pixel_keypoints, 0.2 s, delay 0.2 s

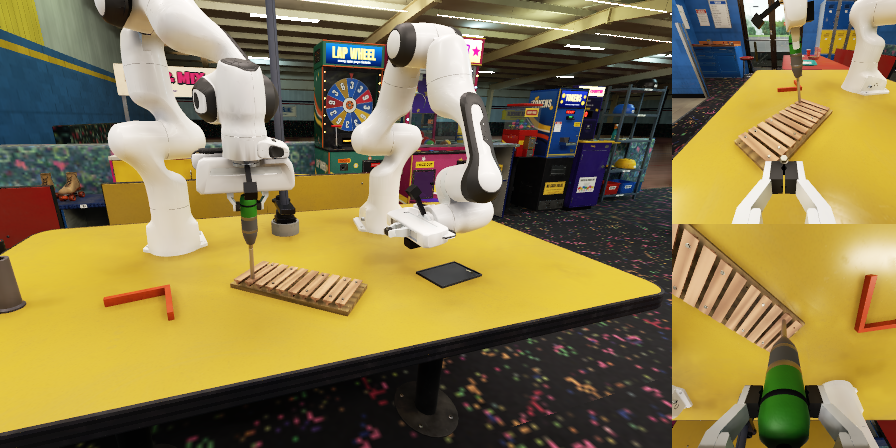R -193 -43 730, -6 90 43, -95 8 -30, 36. L 136 19 825, -95 19 -26, -30 -29 91, 2. Camera 401, 1 -95 -30

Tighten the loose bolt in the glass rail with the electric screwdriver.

R411409403418485436408486450 L595497500552509496554511504
